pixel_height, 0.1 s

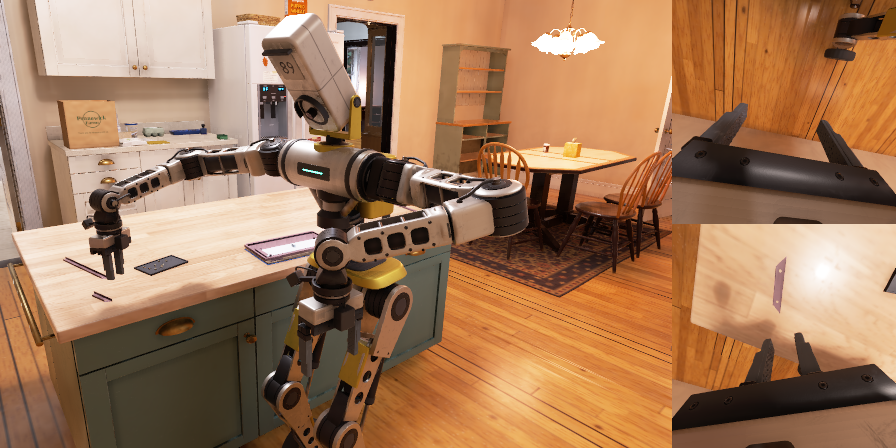R -611 530 1196, 1 100 0, 21 0 98, 30. L 0 479 725, 0 100 0, 77 0 64, 97. Base. Camera 620, 1 30 95, 100 -2 0

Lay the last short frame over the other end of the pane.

R102275077500526501500 L329356141 B500500500
